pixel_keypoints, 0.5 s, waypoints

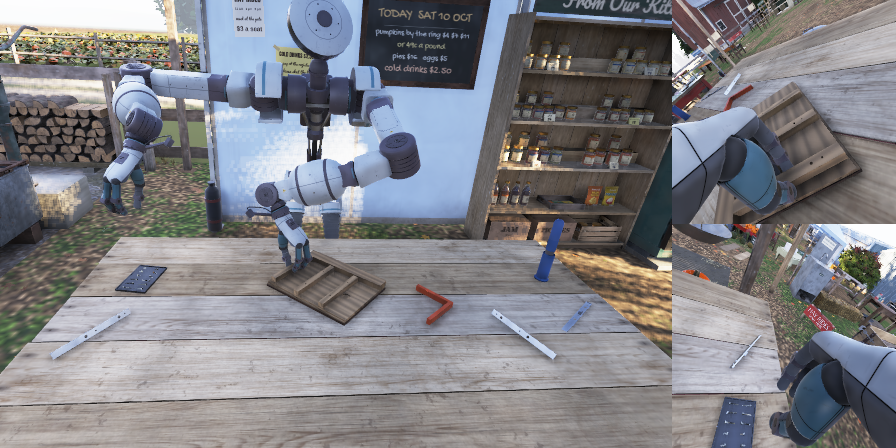R -627 -54 1190, -5 90 43, -43 37 -82, 33, tips 21 31 153, 30 84 154, 6 84 154. L -145 138 1337, -4 90 43, -83 -27 49, 14, tips 21 -39 153, 30 -72 155, 6 -74 155. Base. Camera 750, 5 -90 -43

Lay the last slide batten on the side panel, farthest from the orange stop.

R286415500t500500500i500500500m500499500 L457513501454559499459561504t503485496i499512496m500503499
